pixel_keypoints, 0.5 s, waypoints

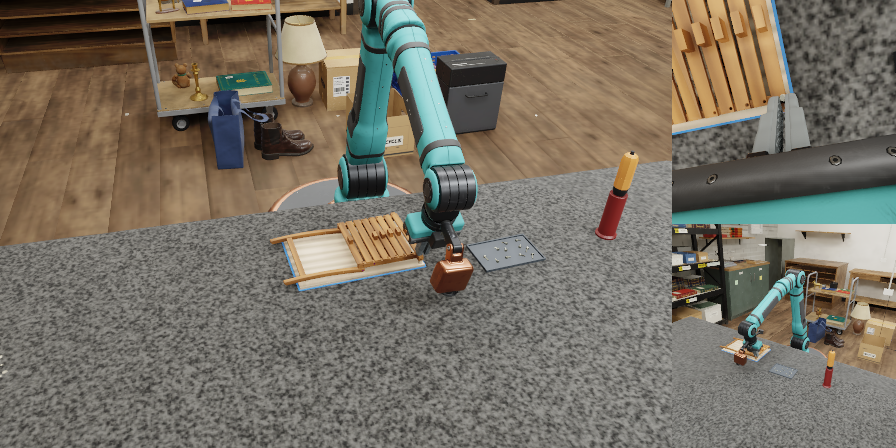R 188 54 1309, -11 54 84, 96 -16 23, 5. Base. Camera 855, 0 -81 -58

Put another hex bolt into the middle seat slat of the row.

R599491500577538499593533501 B500500500
